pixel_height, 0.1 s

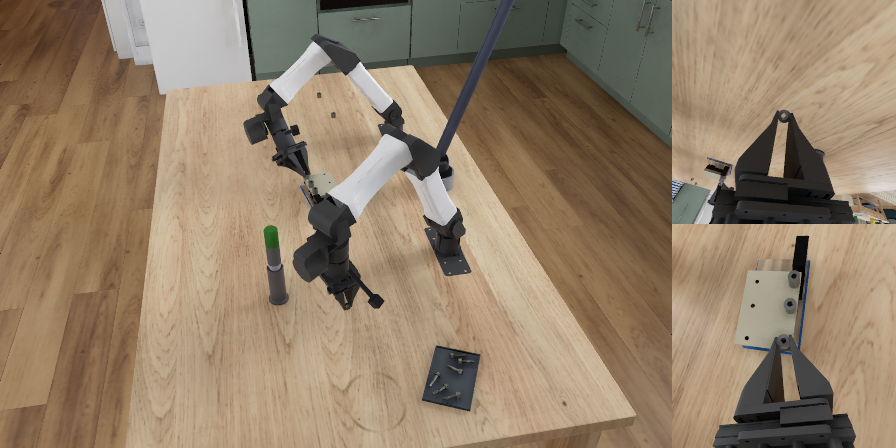R -126 1012 1602, 39 75 -53, -81 0 -59, 14. L -13 1013 1047, -2 97 25, -86 11 -50, 14. Camera 1064, -2 60 80, 100 4 0

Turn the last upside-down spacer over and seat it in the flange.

R305172052500500500495 L344299048512499509495
